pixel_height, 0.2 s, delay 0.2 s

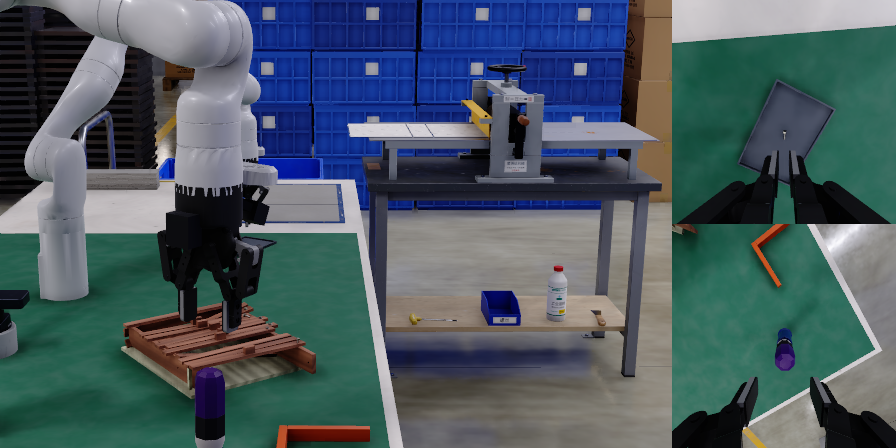R -143 379 1114, -2 100 -1, 83 1 -55, 56. L -223 589 2421, 0 100 0, 100 0 -5, 11. Camera 669, 0 24 97, 100 0 0

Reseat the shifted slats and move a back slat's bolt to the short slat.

R215268318500484500500 L239204119500525500500
